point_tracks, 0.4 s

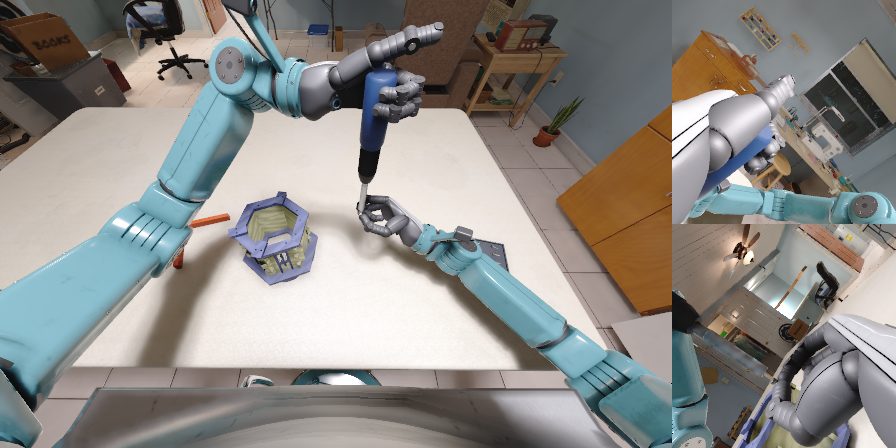R 40 -15 447, -95 8 -30, -24 -81 54, 0, tips 18 40 105, 20 53 107, 7 45 63. L 74 -108 224, 52 69 -50, -85 40 -34, 0, tips 66 -94 79, 21 -45 80, 5 -42 78. Base. Head 0 55. Camera 525, 0 -57 -82
0: (406.7, 211.1, 0.483)
1: (356.6, 219.3, 0.442)
2: (353.7, 211.4, 0.453)
3: (0.018, 0.040, 0.105)
4: (0.020, 0.053, 0.107)
5: (0.007, 0.045, 0.063)
10: (343.9, 72.0, 0.283)
11: (401.6, 117.5, 0.221)
12: (416.4, 112.7, 0.227)
13: (0.066, -0.094, 0.079)
14: (0.021, -0.045, 0.080)
15: (0.005, -0.042, 0.078)
base: (0.000, 0.000, 0.000)
head: (0.002, 0.961)

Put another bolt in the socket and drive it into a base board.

0: (406.9, 210.6, 0.481)
1: (356.7, 218.7, 0.440)
2: (353.8, 210.8, 0.451)
3: (0.018, 0.043, 0.104)
4: (0.019, 0.051, 0.106)
5: (0.006, 0.045, 0.063)
10: (343.9, 71.0, 0.282)
11: (401.7, 117.1, 0.220)
12: (416.6, 112.3, 0.227)
13: (0.065, -0.095, 0.079)
14: (0.022, -0.045, 0.076)
15: (0.005, -0.043, 0.074)
